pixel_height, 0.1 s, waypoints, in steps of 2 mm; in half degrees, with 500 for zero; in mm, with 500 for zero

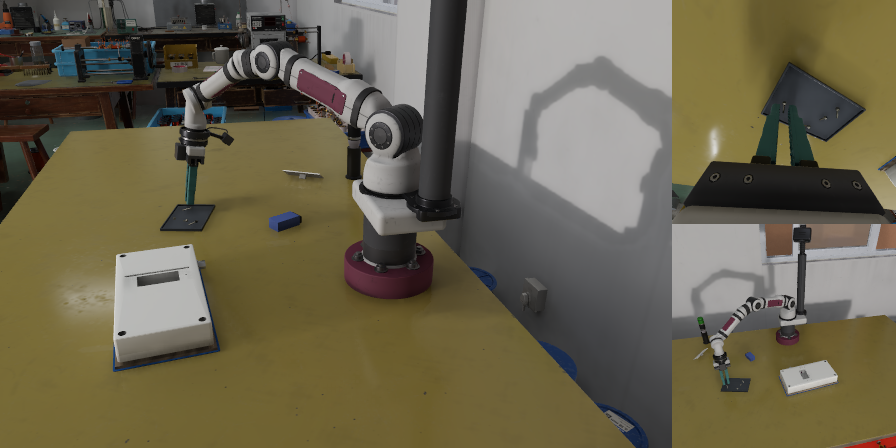R -358 510 1297, -16 98 -7, 40 0 -92, 12. Camera 1303, 0 41 91, 100 0 0

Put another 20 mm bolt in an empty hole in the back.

R189200393500502500500
